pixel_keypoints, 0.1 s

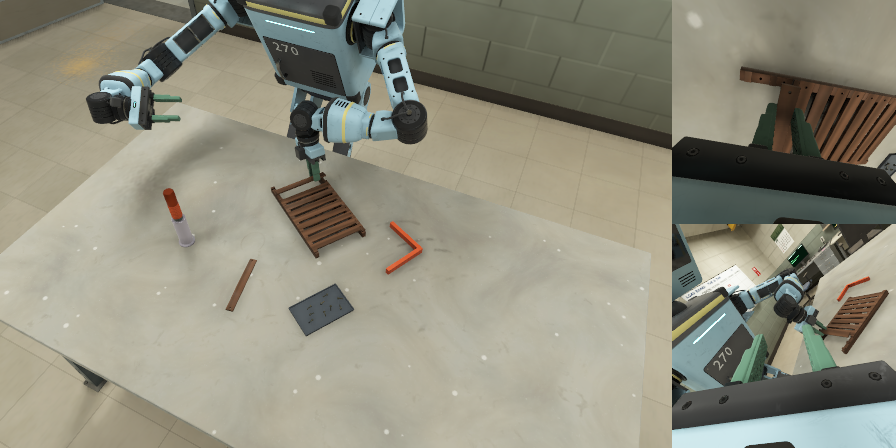R -451 -325 1340, 100 1 0, -1 98 -17, 46. L -69 -157 1525, 11 78 62, 48 50 -72, 20. Base. Camera 1118, 0 -65 -76

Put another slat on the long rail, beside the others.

L472378502479429506476425497
